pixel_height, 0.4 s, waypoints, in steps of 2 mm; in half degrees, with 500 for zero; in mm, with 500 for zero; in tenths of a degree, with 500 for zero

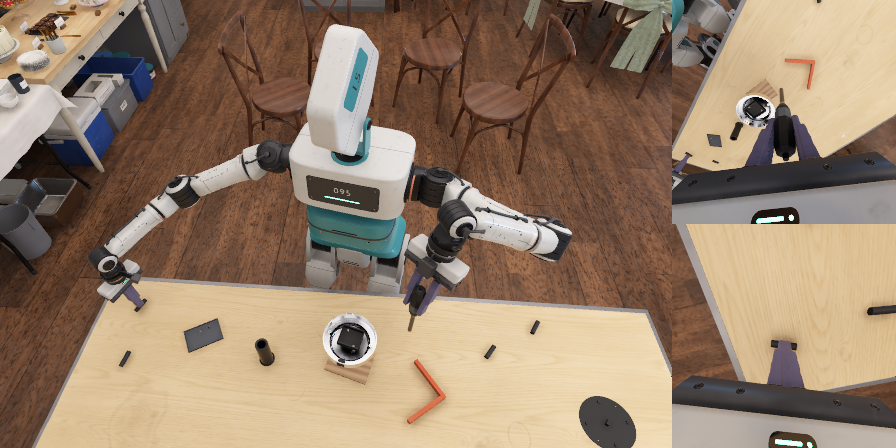R -709 1240 687, 0 100 0, -45 0 -89, 0. L 159 880 473, -23 95 -21, 69 0 -73, 30. Base. Camera 2026, -2 77 63, 100 3 0

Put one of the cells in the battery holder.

R134299394501501500500 L414303574500498499470 B500500500
